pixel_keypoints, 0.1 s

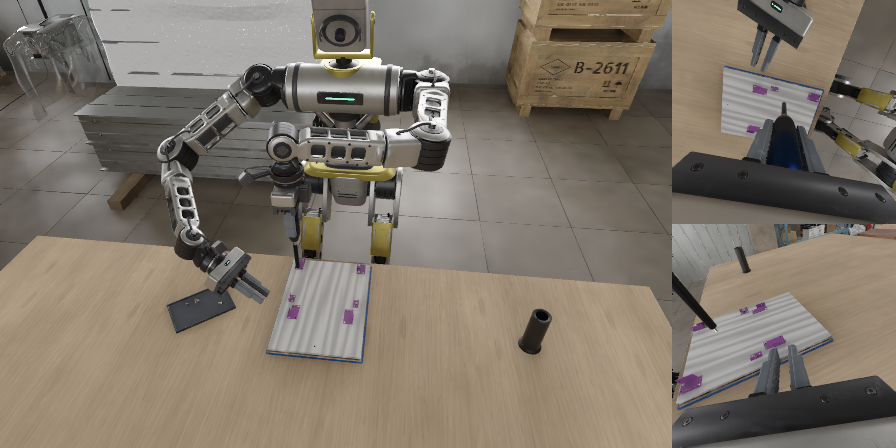R -174 167 1008, 81 58 -1, -40 55 -73, 13. L -95 5 958, 3 78 63, 13 -63 77, 31. Base. Camera 1590, -3 -77 -63

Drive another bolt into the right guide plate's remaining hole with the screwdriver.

R374544477411593512405607511 L452415547459477532457485557 B500500500
